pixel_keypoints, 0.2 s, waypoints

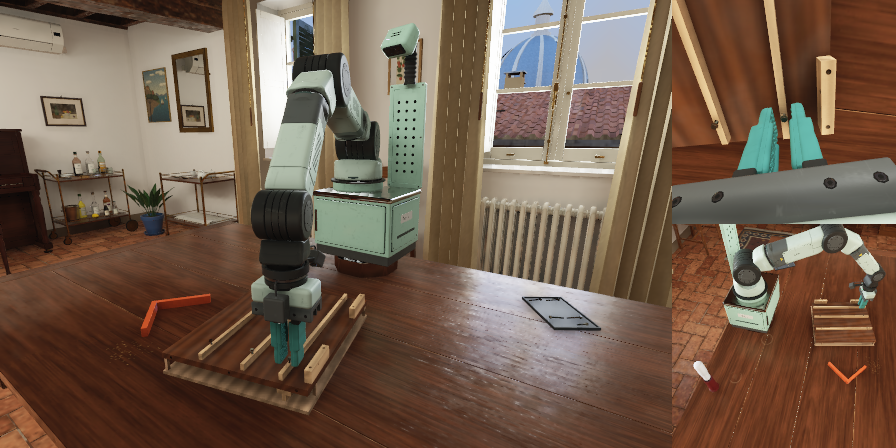R -74 204 570, 1 97 24, 96 7 -28, 17. Camera 406, -1 -97 -24

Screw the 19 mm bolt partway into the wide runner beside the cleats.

R450586500441692487464690514
